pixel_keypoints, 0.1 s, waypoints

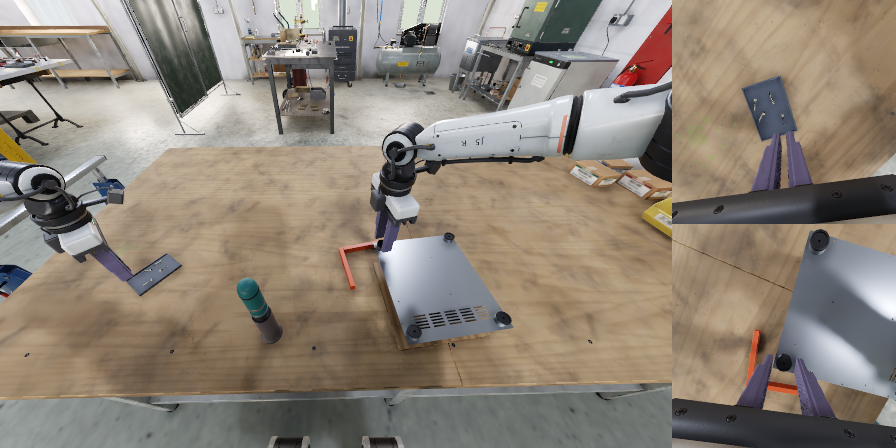R 121 42 574, 0 70 71, 26 69 -68, 36. L -519 119 547, -4 73 68, 73 48 -48, 9. Base. Head 0 45. Camera 543, 0 -71 -71

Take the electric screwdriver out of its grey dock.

R554470495542512496550535496 L254521500290577496287565503 B500500500
